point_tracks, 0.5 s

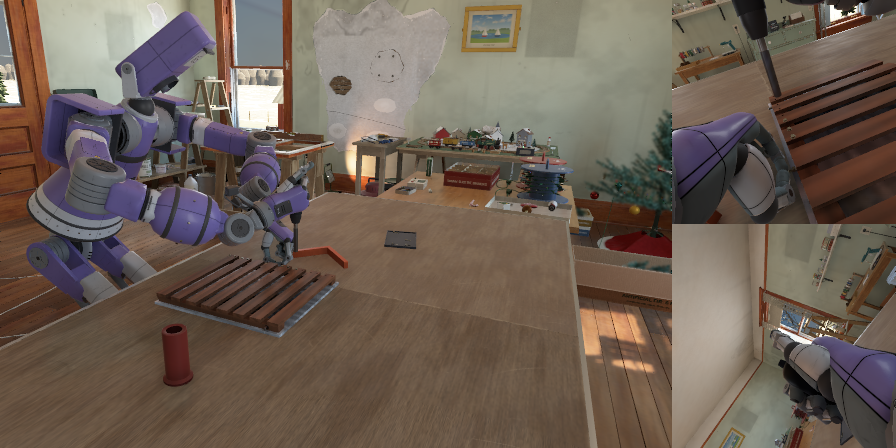R -89 -116 1152, 17 -59 79, 97 -3 -24, 0, tips 67 95 79, 21 34 77, 5 29 63, -11 28 59. L -158 116 1229, -12 99 -1, -92 -10 39, 0, tips 18 -40 106, 20 -52 108, 7 -45 63, -10 -43 56. Base. Camera 1237, 2 -96 -29
0: (286.5, 202.7, 1.057)
1: (295.0, 176.1, 1.154)
2: (302.8, 175.6, 1.150)
3: (0.067, 0.095, 0.079)
4: (0.021, 0.034, 0.077)
5: (0.005, 0.029, 0.063)
6: (-0.011, 0.028, 0.059)
10: (280.4, 221.8, 1.230)
11: (271.8, 266.6, 1.233)
12: (278.4, 267.6, 1.225)
13: (0.018, -0.040, 0.106)
14: (0.020, -0.052, 0.108)
15: (0.007, -0.045, 0.063)
16: (-0.010, -0.043, 0.056)
base: (0.000, 0.000, 0.000)

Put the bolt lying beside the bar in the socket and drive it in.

0: (286.4, 202.6, 1.058)
1: (295.0, 176.1, 1.155)
2: (302.7, 175.6, 1.150)
3: (0.064, 0.096, 0.079)
4: (0.021, 0.034, 0.073)
5: (0.005, 0.031, 0.061)
6: (-0.011, 0.029, 0.058)
10: (280.6, 221.2, 1.230)
11: (272.0, 266.0, 1.233)
12: (278.7, 267.1, 1.225)
13: (0.018, -0.045, 0.103)
14: (0.020, -0.046, 0.105)
15: (0.007, -0.044, 0.063)
